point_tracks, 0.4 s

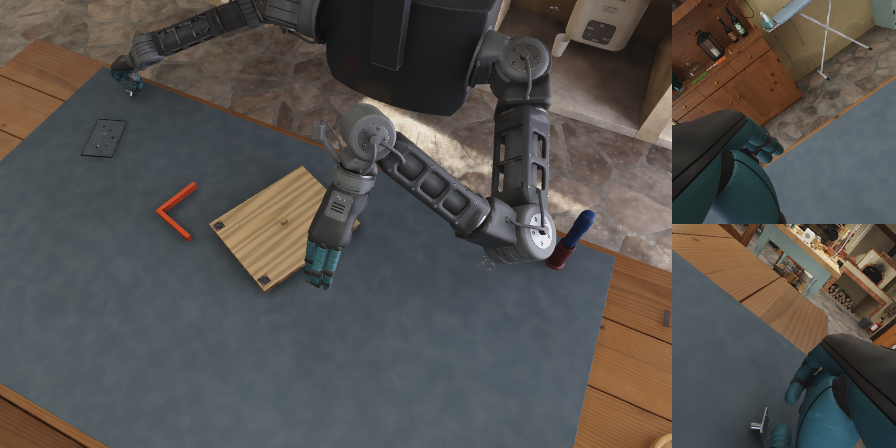R -661 -440 1654, -11 46 88, -90 -42 10, 12, tips 17 28 106, 18 66 107, 6 43 74, -10 40 66. L -13 44 872, 0 54 84, 44 -76 49, 96, tips 15 12 123, 21 -106 124, 4 -106 125, -13 -107 122. Base. Camera 1172, 0 -54 -84
0: (119.0, 57.9, 1.548)
1: (133.0, 87.5, 1.653)
2: (124.5, 83.7, 1.656)
3: (0.017, 0.028, 0.106)
4: (0.018, 0.066, 0.107)
5: (0.006, 0.043, 0.074)
6: (-0.010, 0.040, 0.066)
10: (326.0, 209.0, 0.771)
11: (342.0, 223.2, 0.900)
12: (311.4, 276.9, 0.844)
13: (0.015, 0.012, 0.123)
14: (0.021, -0.106, 0.124)
15: (0.004, -0.106, 0.125)
16: (-0.013, -0.107, 0.122)
base: (0.000, 0.000, 0.000)

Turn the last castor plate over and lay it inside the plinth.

0: (112.4, 74.0, 1.526)
1: (130.1, 90.1, 1.646)
2: (119.3, 85.5, 1.644)
3: (0.016, 0.025, 0.106)
4: (0.017, 0.069, 0.107)
10: (326.0, 209.1, 0.771)
11: (342.0, 223.3, 0.900)
12: (311.4, 277.0, 0.843)
